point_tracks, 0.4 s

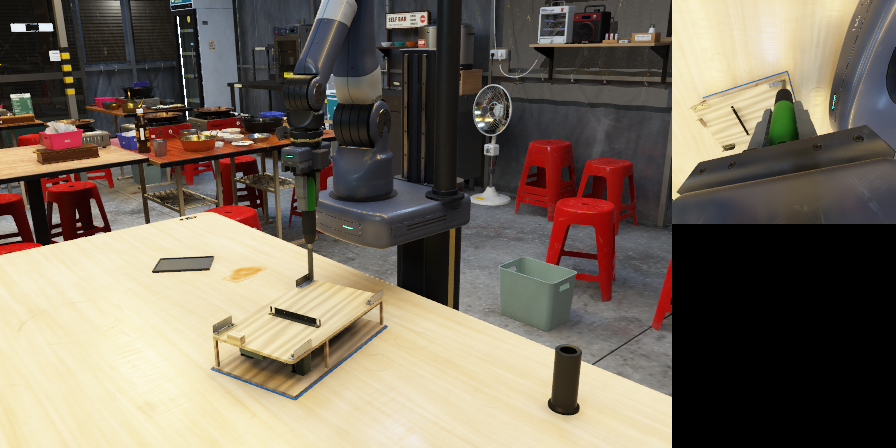R -58 -44 1283, 2 96 28, 55 -25 80, 30. Base. Camera 1332, -3 -96 -29
0: (305.3, 144.3, 1.249)
1: (300.2, 204.4, 1.263)
2: (314.3, 199.1, 1.303)
base: (0.000, 0.000, 0.000)

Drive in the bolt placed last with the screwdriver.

0: (305.6, 145.9, 1.250)
1: (304.8, 204.3, 1.277)
2: (310.4, 202.1, 1.293)
